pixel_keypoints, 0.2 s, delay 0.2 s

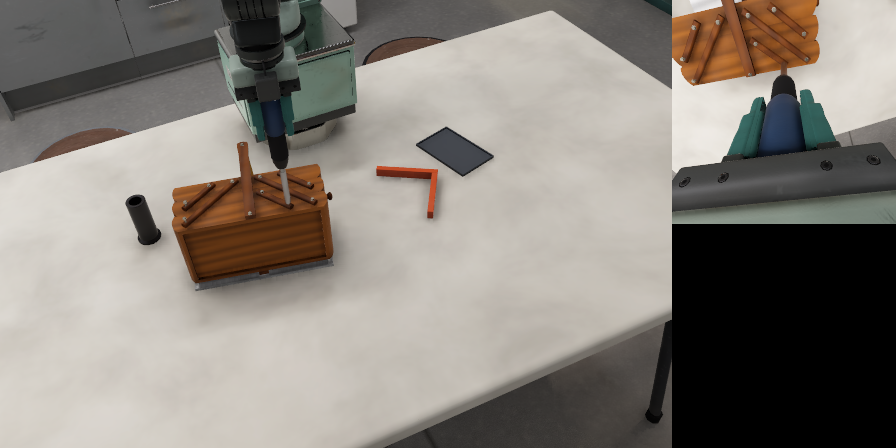R -96 -152 1004, 8 71 70, 98 -18 7, 34. Camera 920, -8 -71 -70

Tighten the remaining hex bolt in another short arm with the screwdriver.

R426257503432359504445356502
